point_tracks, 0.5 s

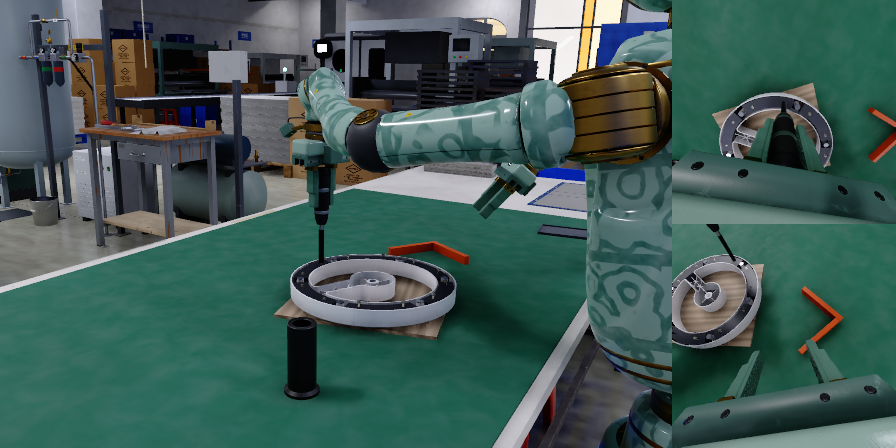R 317 -34 1273, -65 73 22, 5 -25 97, 60. L -29 -48 1171, -1 97 25, 74 -16 65, 29. Base. Camera 417, 1 -97 -25
0: (521.6, 165.7, 1.247)
1: (485.3, 211.5, 1.234)
2: (478.2, 203.3, 1.312)
10: (320.6, 138.1, 1.141)
11: (329.5, 197.2, 1.187)
12: (310.7, 200.5, 1.154)
base: (0.000, 0.000, 0.000)

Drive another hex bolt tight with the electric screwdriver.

0: (521.3, 165.7, 1.247)
1: (485.1, 211.6, 1.234)
2: (477.9, 203.4, 1.312)
10: (320.0, 140.7, 1.142)
11: (327.0, 199.9, 1.185)
12: (312.0, 202.5, 1.159)
